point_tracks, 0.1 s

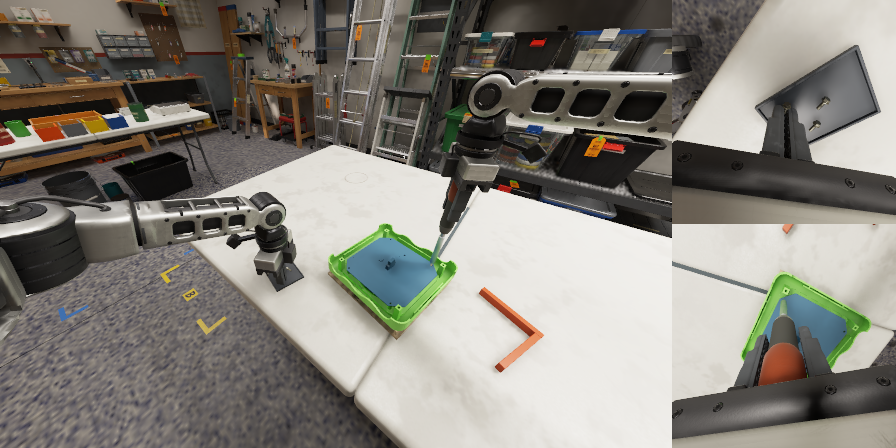R 239 -29 463, 0 79 61, -16 61 -78, 35. L -139 138 573, -1 79 61, 17 -60 78, 3. Base. Head -6 38. Camera 477, 0 -79 -62
0: (472.4, 151.6, 0.389)
1: (447.4, 201.7, 0.484)
2: (453.8, 216.5, 0.442)
10: (272.8, 242.4, 0.499)
11: (282.1, 273.4, 0.582)
12: (278.8, 280.6, 0.564)
base: (0.000, 0.000, 0.000)
head: (-0.104, 0.664)

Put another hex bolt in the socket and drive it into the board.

0: (473.2, 151.0, 0.389)
1: (449.8, 205.6, 0.471)
2: (452.2, 211.1, 0.455)
10: (273.0, 243.1, 0.500)
11: (282.3, 273.6, 0.584)
12: (278.8, 281.5, 0.564)
head: (-0.105, 0.664)
